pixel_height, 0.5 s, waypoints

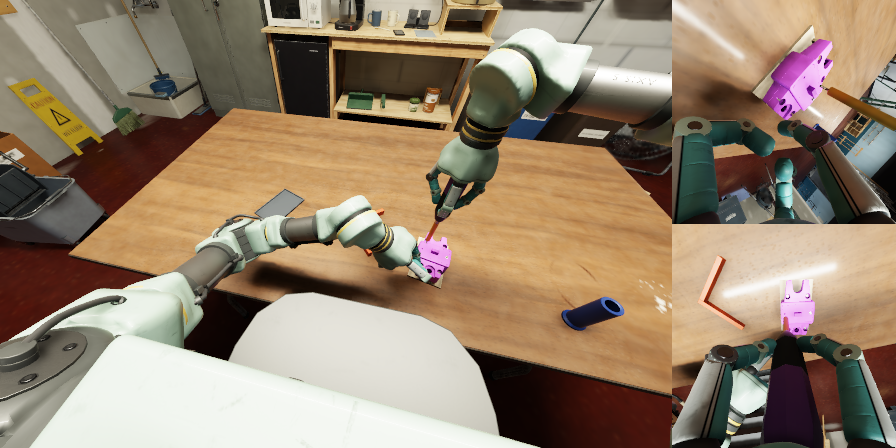R 229 342 331, 2 100 1, 55 0 -84, 25, tips 0 -18 145, 21 13 145, -17 11 145. L 191 476 269, 67 73 8, 37 -43 82, 9, tips 0 0 146, 16 -10 109, -16 -10 109. Base. Camera 567, 0 78 63, 100 0 0

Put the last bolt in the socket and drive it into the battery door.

R441207213500500500485t503521488i465481474m531489480 L415261091500500500499t500500500i500501500m500500501 B500500500
